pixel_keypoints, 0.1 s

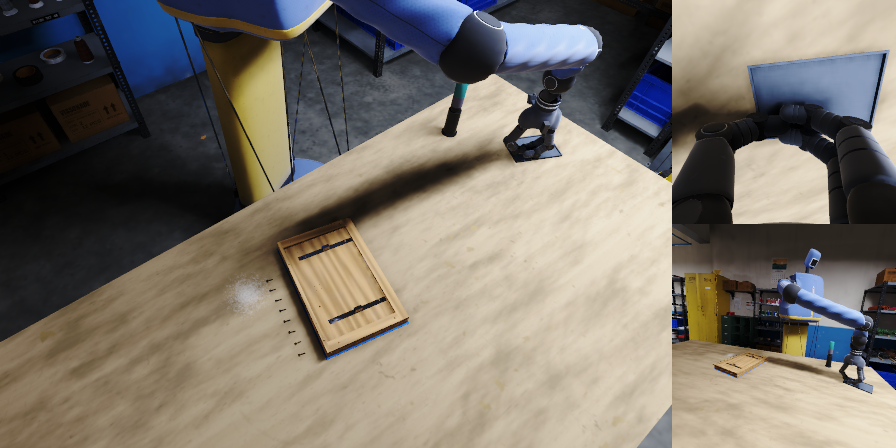R 560 -212 1340, -1 59 81, 100 -2 2, 0, tips 0 -6 156, 15 4 158, -15 4 158. Base. Camera 954, 1 -60 -80

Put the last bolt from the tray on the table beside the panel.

R700344495t500504498i500496498m500497499 B500500500
